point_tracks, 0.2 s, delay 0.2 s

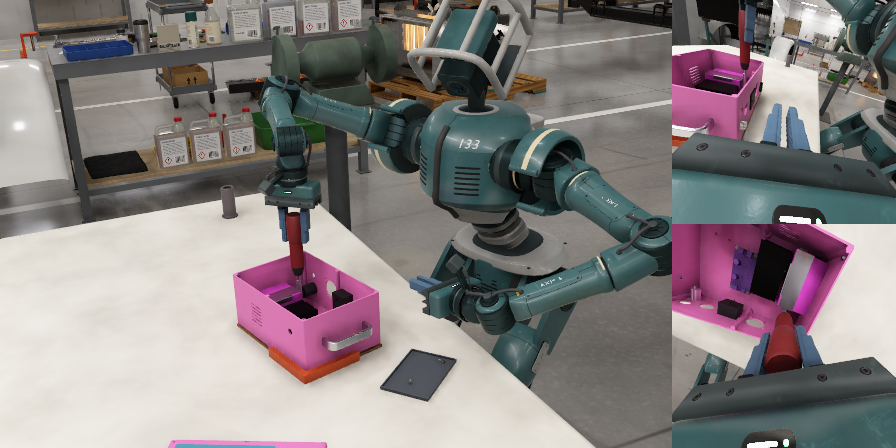R -86 26 1657, 4 94 35, -94 -9 34, 34. L 165 118 1546, -57 -20 80, 82 -25 52, 9. Base. Camera 833, -5 -93 -38
0: (291.1, 181.5, 1.615)
1: (306.3, 236.3, 1.648)
2: (283.0, 234.0, 1.666)
10: (459.7, 298.6, 1.450)
11: (423.2, 280.1, 1.554)
12: (412.3, 284.2, 1.539)
base: (0.000, 0.000, 0.000)

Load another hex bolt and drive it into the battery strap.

0: (292.9, 180.7, 1.616)
1: (300.2, 234.9, 1.654)
2: (291.5, 234.0, 1.661)
10: (459.7, 298.6, 1.450)
11: (423.4, 280.0, 1.554)
12: (412.2, 284.2, 1.539)
